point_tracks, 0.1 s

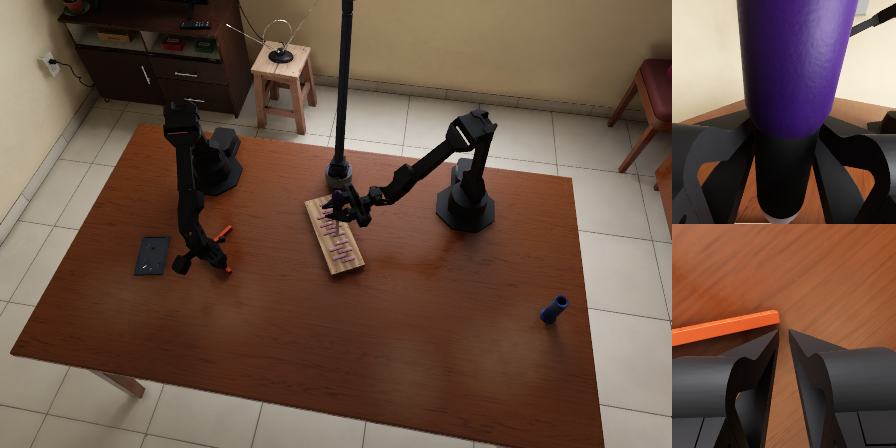R -361 135 1514, 30 62 73, 69 39 -61, 8. L -26 -37 1434, -95 26 -17, -31 -79 53, 29. Camera 1395, -1 -55 -83
0: (202.8, 243.2, 1.427)
1: (219.3, 263.4, 1.523)
2: (224.1, 267.3, 1.505)
10: (363.8, 200.7, 1.455)
11: (323.9, 204.6, 1.447)
12: (328.9, 217.2, 1.421)

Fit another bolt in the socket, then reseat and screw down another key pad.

0: (189.3, 242.5, 1.428)
1: (204.7, 263.2, 1.524)
2: (210.0, 266.8, 1.508)
10: (363.8, 200.7, 1.455)
11: (324.5, 205.9, 1.445)
12: (328.4, 216.0, 1.424)
